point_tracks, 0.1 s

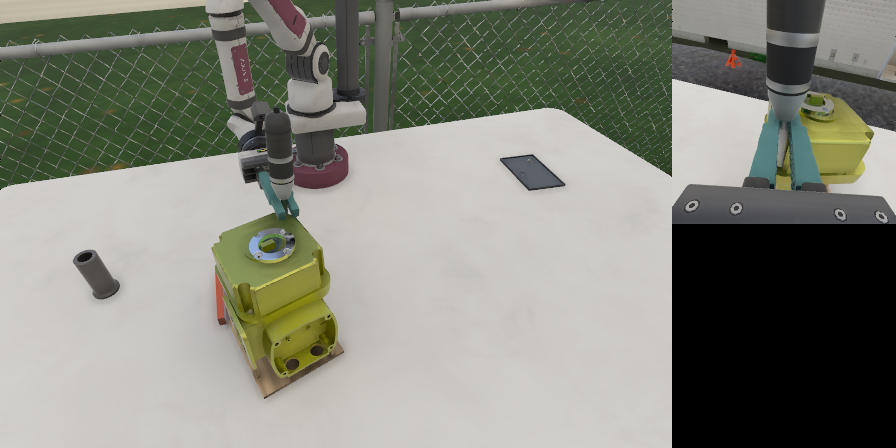R -75 -22 572, 40 69 -60, -92 24 -32, 10. Camera 561, -4 -76 -65
0: (263.7, 161.8, 0.645)
1: (295.0, 206.6, 0.577)
2: (276.4, 211.0, 0.568)

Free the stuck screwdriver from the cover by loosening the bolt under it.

0: (264.0, 161.8, 0.646)
1: (292.8, 207.3, 0.577)
2: (280.0, 210.5, 0.571)
